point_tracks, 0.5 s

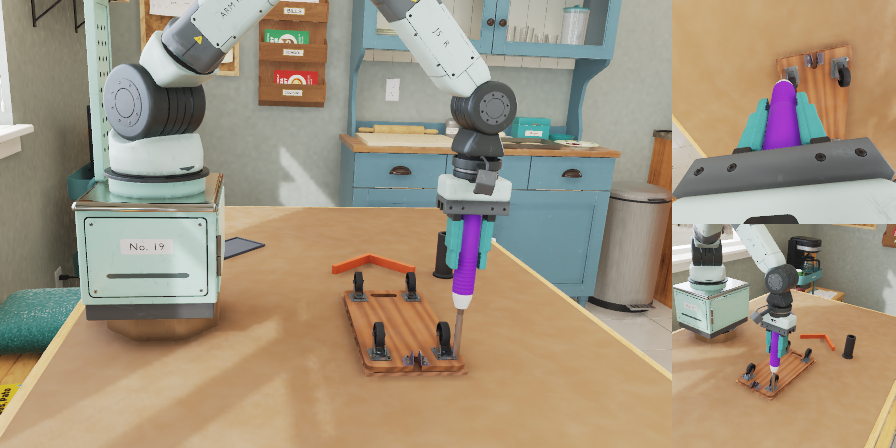R 193 52 901, -5 97 25, -99 -2 -12, 32. Camera 453, 4 -96 -26
0: (473.9, 178.4, 0.871)
1: (481.9, 258.3, 0.904)
2: (448.3, 257.8, 0.898)

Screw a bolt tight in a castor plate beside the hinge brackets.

0: (473.4, 180.3, 0.872)
1: (471.6, 259.9, 0.903)
2: (458.3, 259.8, 0.900)
